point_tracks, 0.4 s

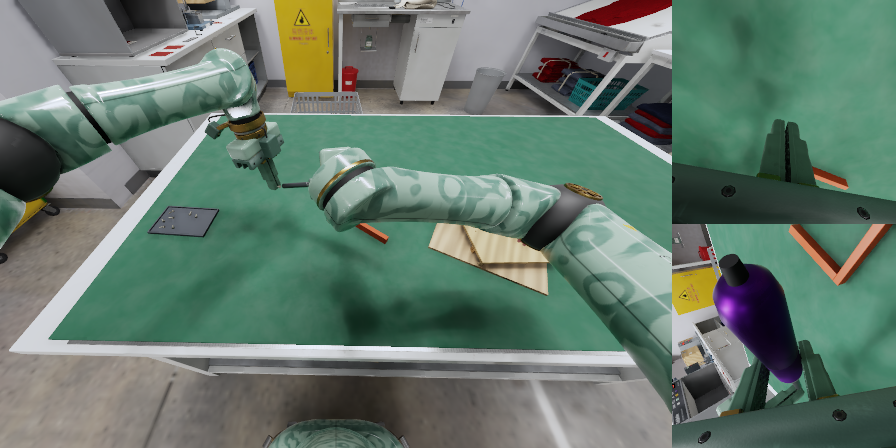R -9 -82 449, -12 -22 97, 9 97 24, 31. L -147 -96 527, 15 69 71, 41 -70 59, 2. Base. Head 0 50. Camera 455, 0 -65 -76
0: (338.8, 185.9, 0.333)
1: (329.4, 169.2, 0.443)
2: (331.9, 194.7, 0.455)
10: (251.3, 132.4, 0.442)
11: (275.3, 179.4, 0.534)
12: (270.0, 184.8, 0.521)
base: (0.000, 0.000, 0.000)
head: (0.001, 0.867)

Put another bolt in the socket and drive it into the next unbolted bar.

0: (332.6, 185.6, 0.337)
1: (325.5, 176.8, 0.450)
2: (326.6, 187.0, 0.455)
10: (251.1, 131.8, 0.441)
11: (274.9, 179.2, 0.532)
12: (270.0, 184.3, 0.520)
